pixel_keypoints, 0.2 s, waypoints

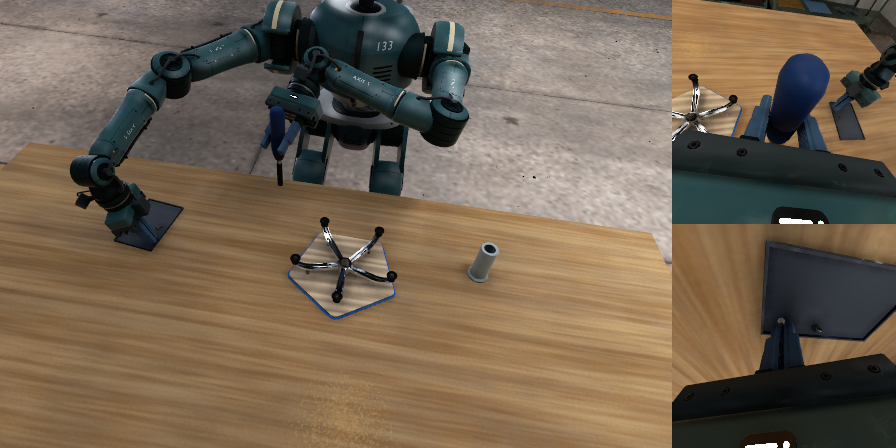R -429 30 1019, 23 64 73, -12 -73 68, 3. L -129 -164 921, -42 88 -21, -89 -37 27, 31. Base. Camera 808, 6 -68 -73

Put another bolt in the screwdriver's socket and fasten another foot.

R284465499314522502315514497 L463311500433378495442383504 B499501500
